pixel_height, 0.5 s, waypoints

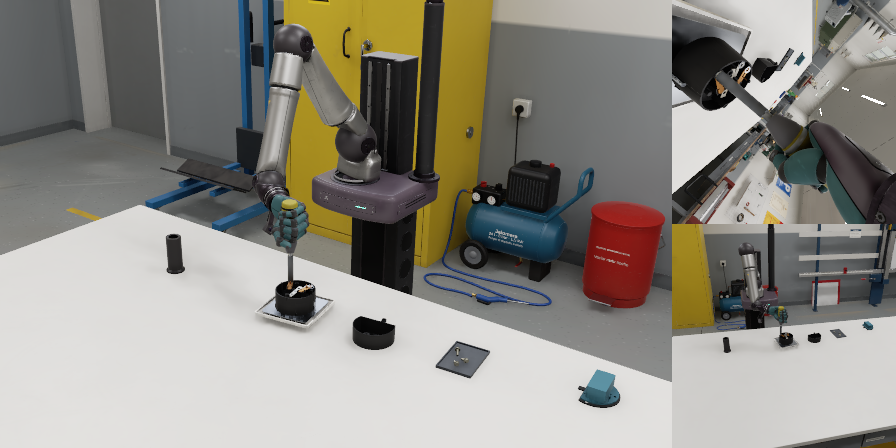R -115 679 1543, -30 7 -95, 95 16 -29, 0, tips 36 63 103, 19 34 73, 6 34 74, -9 28 69, -20 28 69. Base. Camera 880, 1 38 92, 100 -1 0

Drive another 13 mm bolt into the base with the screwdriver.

R279238200500500500500t498511493i501508480m501509476r498514482l498513477
